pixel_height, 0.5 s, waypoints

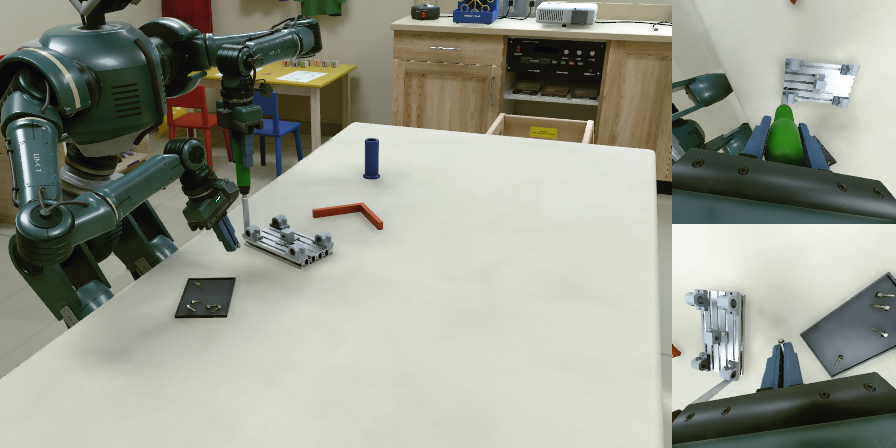R -216 607 1319, 33 93 13, -39 26 -88, 3. L -205 483 1479, 1 100 0, 62 0 -78, 36. Base. Camera 682, 0 39 92, 100 1 0

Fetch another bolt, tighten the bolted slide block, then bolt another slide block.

R243235081503464476497 L241160195500500500490
